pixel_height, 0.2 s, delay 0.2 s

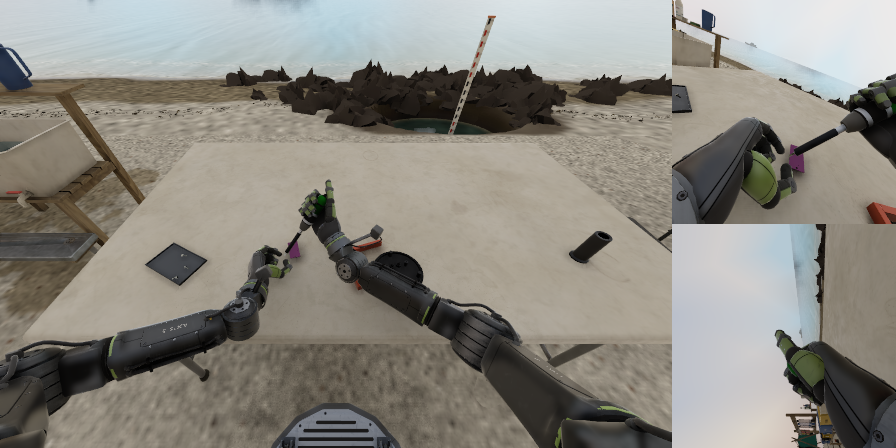R -83 364 474, -69 -70 18, -1 25 97, 0, tips 65 95 80, 22 45 80, 5 35 69, -11 32 67, -29 47 75. L -143 544 405, 56 52 64, 69 14 -71, 7, tips 18 -31 106, 18 -63 108, 7 -44 74, -10 -40 66, -21 -39 60. Base. Head 0 45. Camera 585, 0 71 71, 100 0 0

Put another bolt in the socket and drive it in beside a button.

R305182243500500500500t499500500i500501500m500500499r500501499l500500499 L285255050499501501501t500499500i500500500m500500500r500500500l500500500 B500500500
